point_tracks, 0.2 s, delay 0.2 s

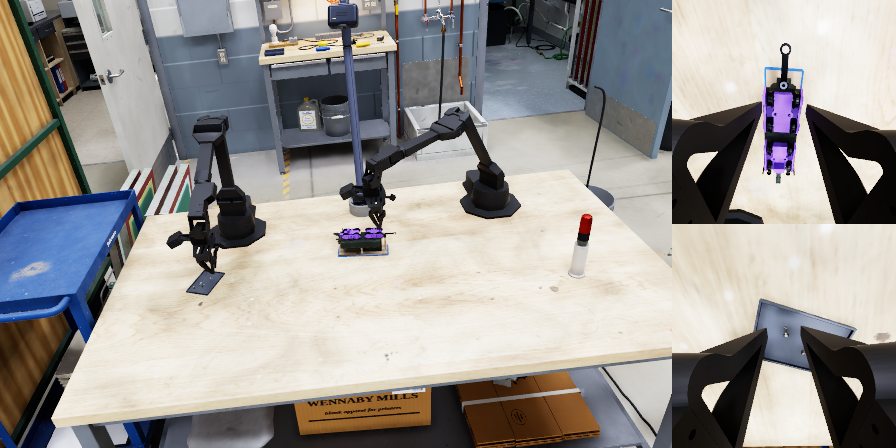R -397 142 1675, 8 84 54, 4 54 -84, 30. L 137 -6 1698, 11 85 52, -7 53 -85, 40. Camera 1003, -9 -85 -52
0: (202.9, 236.3, 1.611)
1: (212.4, 262.5, 1.697)
2: (209.9, 272.0, 1.654)
10: (374.7, 188.7, 1.635)
11: (377.2, 226.2, 1.672)
12: (377.2, 216.4, 1.723)

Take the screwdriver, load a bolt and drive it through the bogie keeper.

0: (202.9, 237.7, 1.613)
1: (212.2, 264.6, 1.694)
2: (210.0, 272.6, 1.659)
